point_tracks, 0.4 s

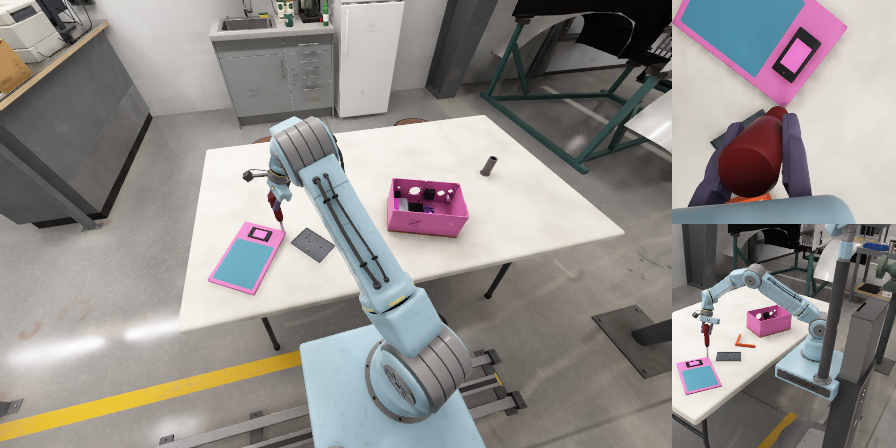R -221 -82 852, -37 72 59, -52 -69 50, 34. Base. Camera 1568, 0 -63 -78
0: (278.9, 169.5, 0.781)
1: (273.6, 204.2, 0.838)
2: (267.4, 194.1, 0.865)
base: (0.000, 0.000, 0.000)

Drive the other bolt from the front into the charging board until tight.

0: (280.3, 170.5, 0.779)
1: (272.2, 201.0, 0.848)
2: (270.6, 197.0, 0.859)
